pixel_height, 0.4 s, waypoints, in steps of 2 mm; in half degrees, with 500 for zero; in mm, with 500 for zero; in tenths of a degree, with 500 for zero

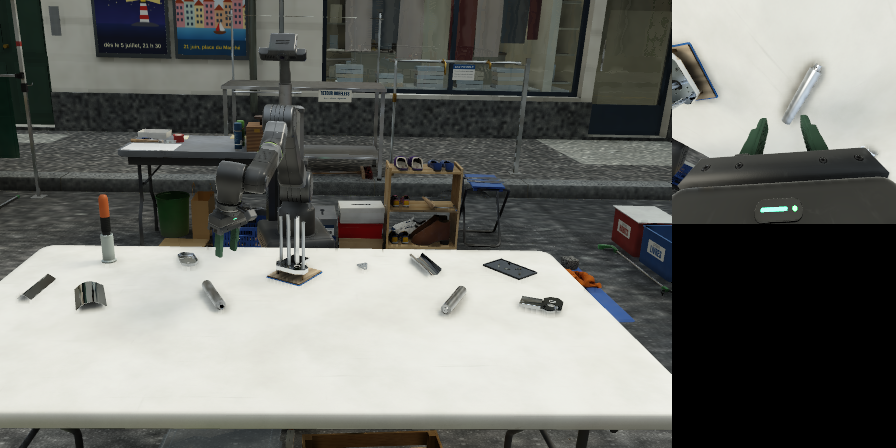R -297 607 1617, -11 98 14, -57 5 -82, 46. Base. Camera 1518, 1 31 95, 100 -2 0

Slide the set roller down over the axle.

R212272425500555506500 B500500500
